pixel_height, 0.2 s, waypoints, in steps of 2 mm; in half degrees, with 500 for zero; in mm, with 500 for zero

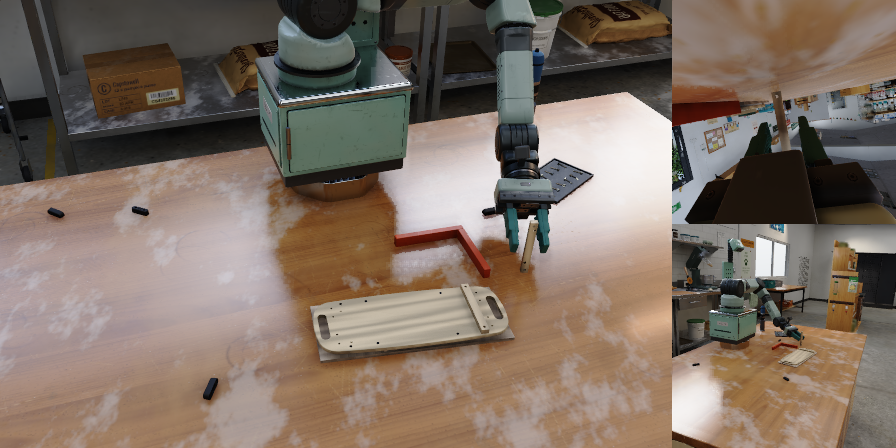R 335 726 932, -4 36 -93, 100 0 -5, 40. Camera 1541, 0 59 81, 100 0 0

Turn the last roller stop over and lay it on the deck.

R528241407491500501500
